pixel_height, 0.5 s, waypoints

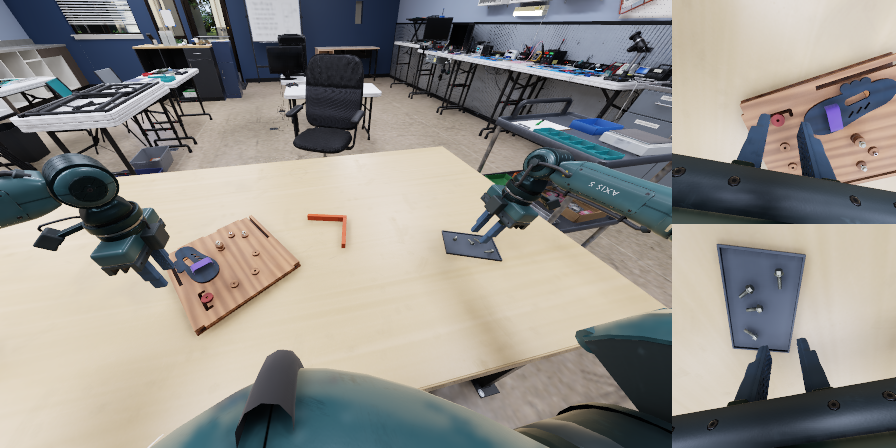R 387 418 429, -22 97 2, 13 5 -99, 30. L -341 366 265, 0 100 1, -20 0 98, 32. Base. Head -12 42. Camera 498, 0 67 75, 100 0 0

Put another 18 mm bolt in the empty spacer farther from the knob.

R500239055494519492500 L162272132500501500500 B500500500
